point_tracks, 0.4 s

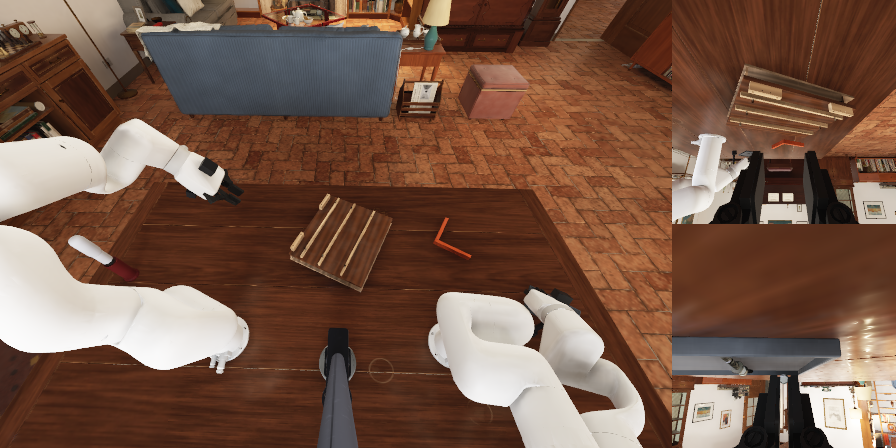R 645 225 779, 41 -14 90, -84 -44 31, 5. L -312 -90 744, 64 47 61, 3 -81 59, 30. Camera 799, 0 -59 -81
0: (553.4, 311.5, 0.671)
1: (542.9, 296.1, 0.775)
2: (534.2, 291.9, 0.783)
10: (192.4, 169.3, 0.671)
11: (234.1, 187.2, 0.758)
12: (229.6, 199.3, 0.729)

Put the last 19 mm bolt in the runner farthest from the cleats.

0: (550.5, 283.0, 0.658)
1: (536.2, 281.5, 0.766)
2: (528.6, 277.0, 0.774)
